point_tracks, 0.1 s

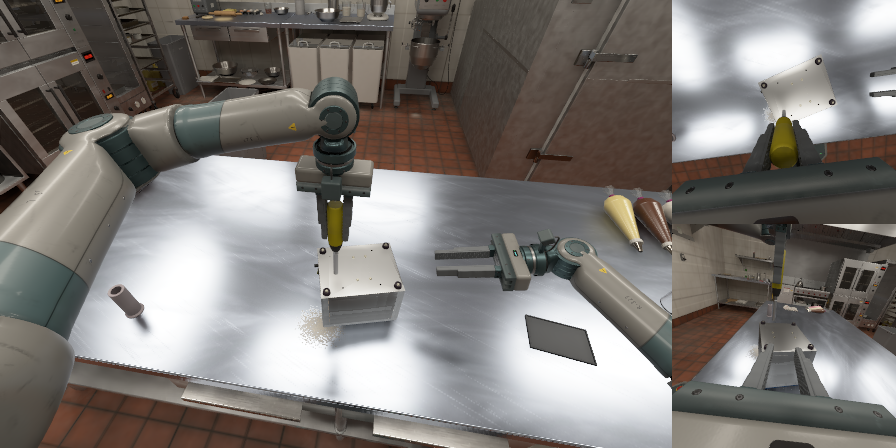R 247 91 679, -96 7 28, 16 -68 71, 38. L -1 18 600, 1 72 70, 99 10 -11, 32. Camera 745, 0 -72 -69
0: (496.8, 260.1, 0.646)
1: (441.2, 271.8, 0.658)
2: (438.7, 252.6, 0.700)
10: (334.0, 185.0, 0.516)
11: (346.9, 232.9, 0.597)
12: (322.2, 230.3, 0.603)

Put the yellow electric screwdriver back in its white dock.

0: (520.2, 259.6, 0.634)
1: (463.3, 271.6, 0.646)
2: (459.3, 252.1, 0.688)
10: (294.0, 186.1, 0.519)
11: (309.9, 233.7, 0.600)
12: (290.0, 231.5, 0.605)
